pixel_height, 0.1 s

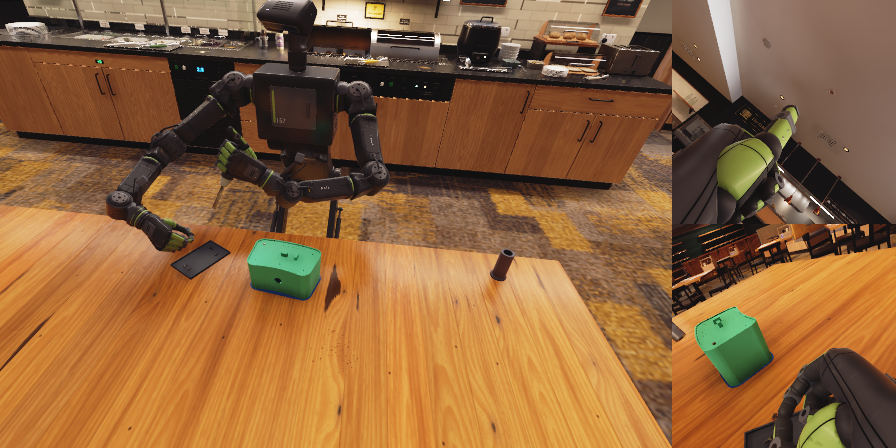R -391 669 813, 77 55 34, 43 -4 -90, 0, tips 18 39 106, 19 52 108, 6 44 70, -10 40 63, -21 40 57. L -280 398 902, -66 -30 68, 50 51 70, 0, tips 65 -95 80, 22 -40 75, 5 -36 73, -11 -35 73, -29 -46 78. Base. Camera 748, 3 59 80, 100 -5 0

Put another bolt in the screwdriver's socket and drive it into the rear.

R196232090514510474500t500501500i500499499m500500500r500500500l500500500 L224137354498501506500t500500500i500499497m500498495r500499496l500500499 B500500500
